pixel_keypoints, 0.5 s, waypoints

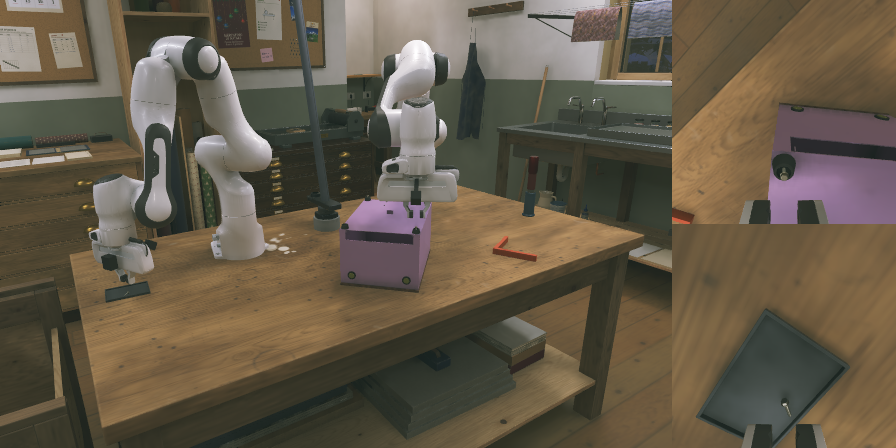R -576 149 1326, 3 95 32, 87 13 -47, 15. L 208 -28 1245, 4 95 31, -98 -2 18, 17. Camera 592, -3 -95 -32

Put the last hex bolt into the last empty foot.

R286535508289593508298597509
